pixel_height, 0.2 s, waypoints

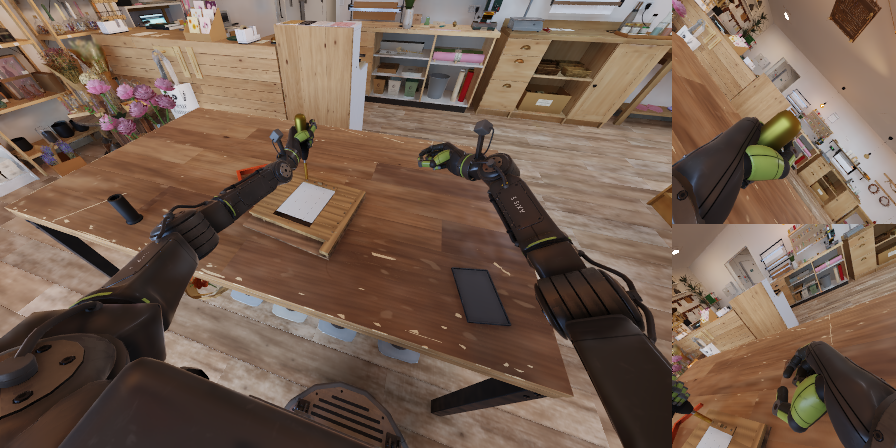R 241 360 603, -82 42 39, 43 0 90, 5, tips 17 33 106, 18 62 108, 7 44 74, -10 40 66, -21 39 60. L -56 330 733, 85 -8 53, 53 13 -84, 0, tips 36 -63 102, 19 -35 71, 5 -34 72, -9 -30 66, -21 -28 66. Base. Head 17 47. Camera 545, 0 73 68, 100 0 0

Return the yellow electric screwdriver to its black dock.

R416157186500500500503t500494500i499505499m499500501r500500499l499500499 L318127218500500501501t498497499i501491486m500489486r498486488l500489481 B500500500 E500500
